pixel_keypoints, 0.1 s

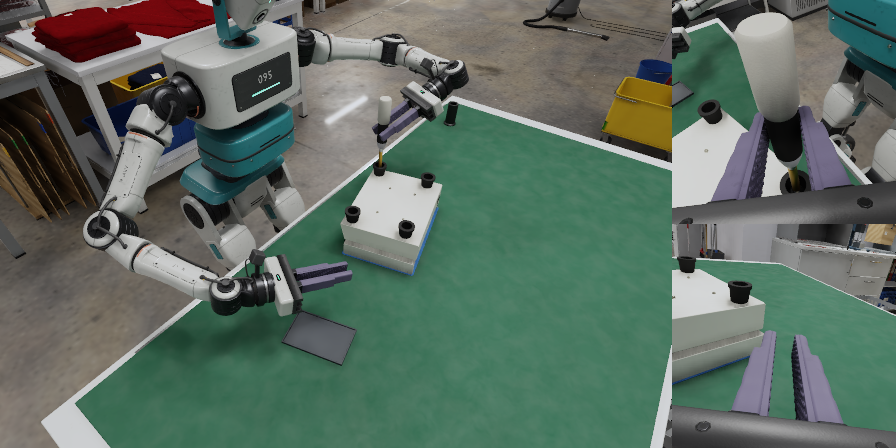R 18 106 918, 92 -15 36, 37 64 -68, 17. L 124 -254 1139, -80 60 2, -45 -61 65, 29. Base. Camera 840, 0 -73 -68

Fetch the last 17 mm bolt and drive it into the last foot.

R456585500 L577324504541361495545366512 B500500500
